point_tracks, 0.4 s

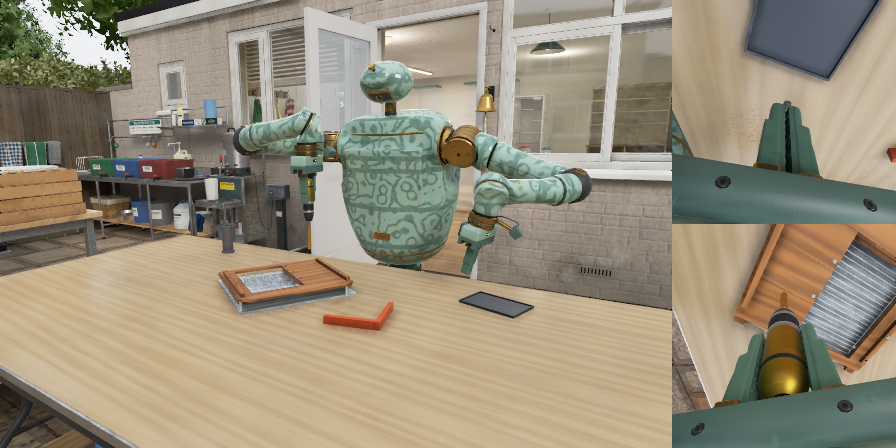R -79 -74 1332, 2 98 19, -42 18 -89, 30. L 336 115 1195, -19 92 34, -67 13 -73, 2. Base. Camera 1182, -2 -98 -19
0: (306.0, 154.9, 1.309)
1: (311.3, 196.2, 1.354)
2: (303.0, 198.4, 1.309)
10: (479.7, 224.7, 1.155)
11: (464.0, 268.6, 1.187)
12: (467.9, 266.9, 1.203)
base: (0.000, 0.000, 0.000)

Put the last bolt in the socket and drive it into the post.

0: (324.6, 146.9, 1.281)
1: (328.6, 189.4, 1.321)
2: (322.7, 191.1, 1.288)
10: (470.9, 225.8, 1.159)
11: (449.6, 266.3, 1.201)
12: (449.9, 262.9, 1.219)
